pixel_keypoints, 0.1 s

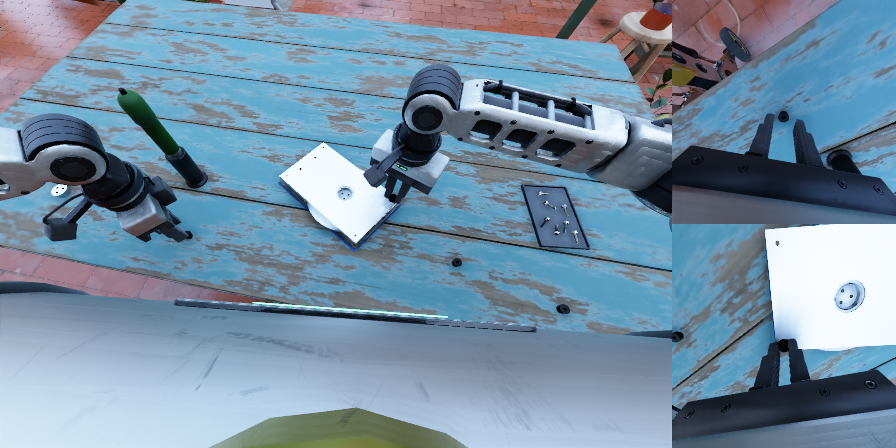R 116 -59 491, 0 44 90, -82 -51 25, 13. L -302 8 467, 0 43 90, -59 -73 35, 27. Base. Head 4 64. Camera 1226, 0 -44 -90

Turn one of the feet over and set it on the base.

R574392505562458507553451500 L292453501 B500500500
